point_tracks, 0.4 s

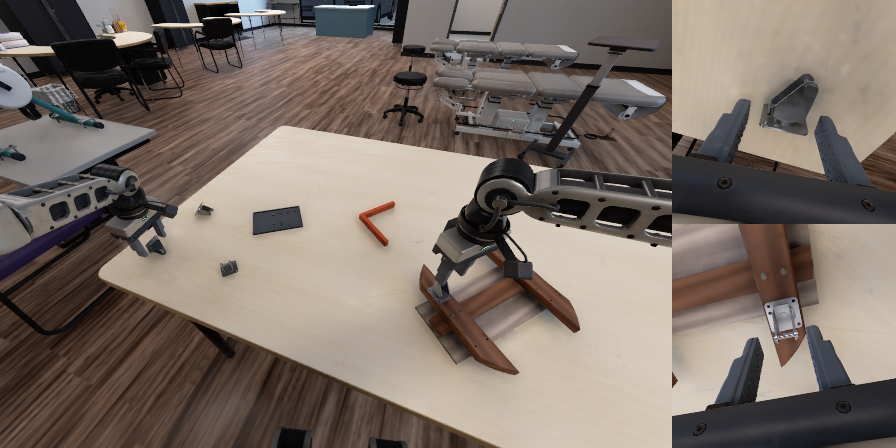R 226 97 471, 0 71 71, -91 30 -30, 41. L -498 50 647, -19 67 72, -19 69 -70, 60. Base. Head 5 45. Camera 520, 0 -71 -71
0: (475.6, 230.7, 0.386)
1: (461.9, 267.0, 0.480)
2: (438.3, 278.1, 0.462)
10: (132.2, 210.0, 0.561)
11: (139.7, 253.1, 0.620)
12: (161.2, 230.9, 0.675)
base: (0.000, 0.000, 0.000)
head: (0.089, 0.785)

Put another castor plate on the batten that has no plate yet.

0: (475.7, 230.6, 0.386)
1: (461.9, 267.1, 0.480)
2: (438.3, 278.1, 0.462)
10: (133.6, 212.8, 0.567)
11: (146.7, 249.0, 0.640)
12: (157.4, 237.9, 0.667)
